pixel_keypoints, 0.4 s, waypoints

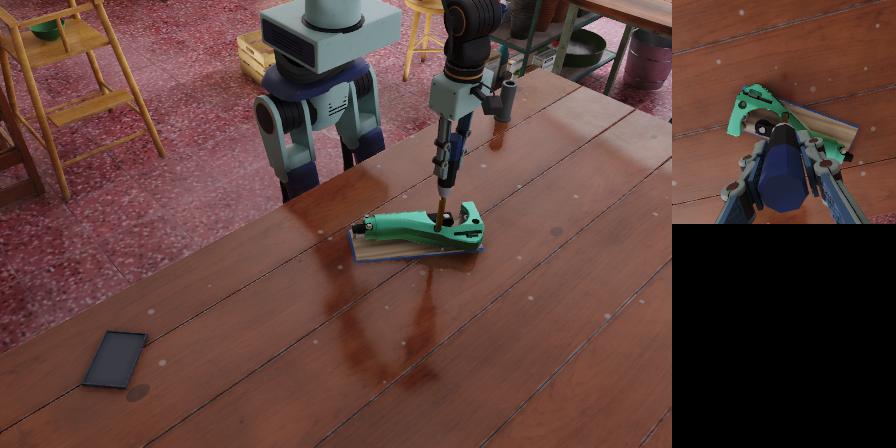R 212 -115 1095, 0 74 68, -73 46 -50, 31. Base. Camera 880, 0 -74 -68

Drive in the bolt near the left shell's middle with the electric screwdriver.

R619327503614406496606412510 B500500500
